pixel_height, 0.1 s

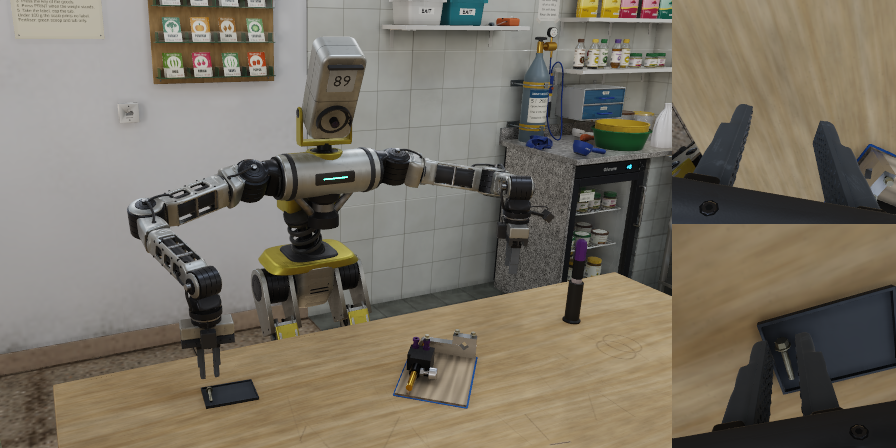R -267 729 1242, 1 100 0, 96 -1 28, 18. L 463 597 1563, 0 100 2, -8 2 -100, 46. Base. Camera 779, 0 30 95, 100 -1 0

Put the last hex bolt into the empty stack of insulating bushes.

R207374041501501501500 L510264182 B500500500
